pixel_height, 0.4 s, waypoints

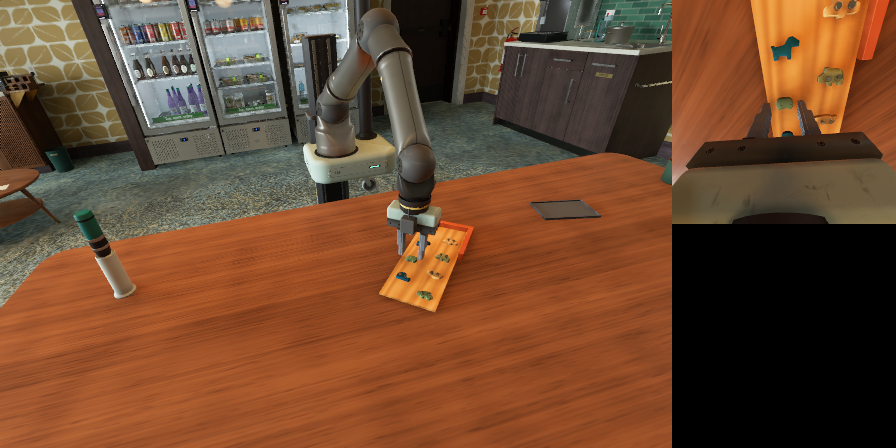R 144 489 642, 0 100 0, 87 0 -49, 37. Base. Camera 522, -4 53 85, 100 8 0

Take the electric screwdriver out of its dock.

R411241061500500500500 B500500500
